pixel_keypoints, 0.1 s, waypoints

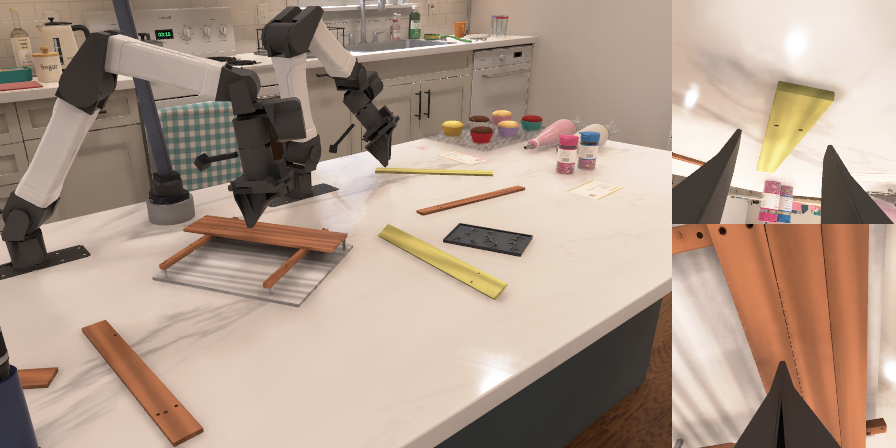R -161 -4 1064, 15 93 34, 37 -37 85, 0. L 133 -173 1544, 66 73 16, 19 -37 91, 56. Camera 1209, -3 -93 -37

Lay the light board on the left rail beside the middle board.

R398403501410498500416492500 L520358502550403502547414503
